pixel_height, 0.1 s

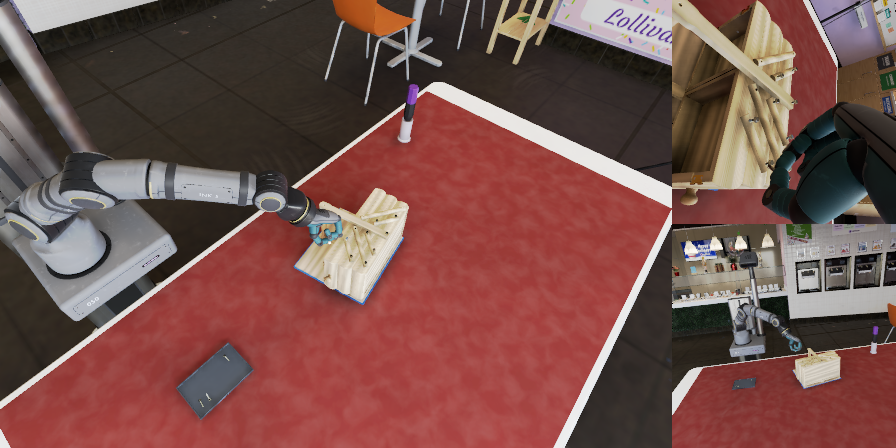R -5 742 522, 13 95 -27, 88 1 47, 0, tips 14 34 90, 16 44 91, 6 36 58. Base. Camera 946, 1 79 61, 100 -1 0

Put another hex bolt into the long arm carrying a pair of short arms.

R332239205495500498500t500501500i500498499m500500501 B500500500
